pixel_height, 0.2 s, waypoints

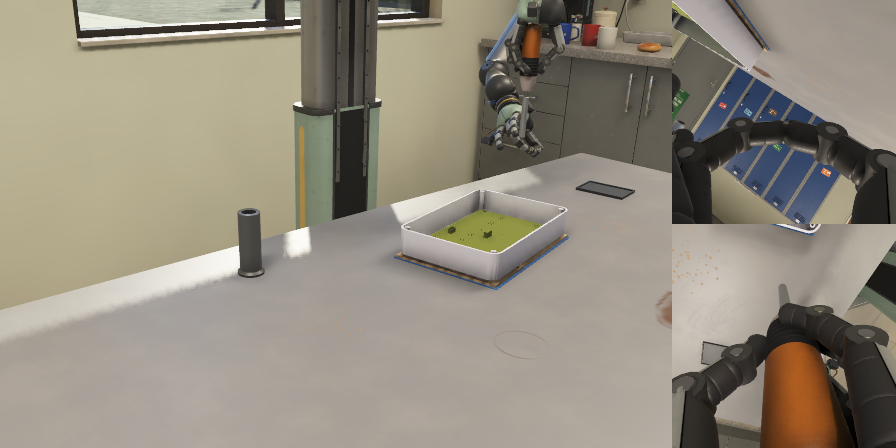R 404 195 1444, -4 100 3, -93 -5 37, 29, tips 0 -19 144, 23 6 146, 0 28 145, -23 6 146. L 449 406 1555, 13 45 -88, 79 49 37, 0, tips 0 9 129, 23 -78 145, 0 -6 131, -23 -77 145. Base. Camera 514, 0 35 94, 100 -1 0

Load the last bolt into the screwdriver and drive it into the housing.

R531064319501500500486t500524488i500490495m500479492r500493497 L525152114486508478501t500488492i500500500m500517488r500500500 B500501500
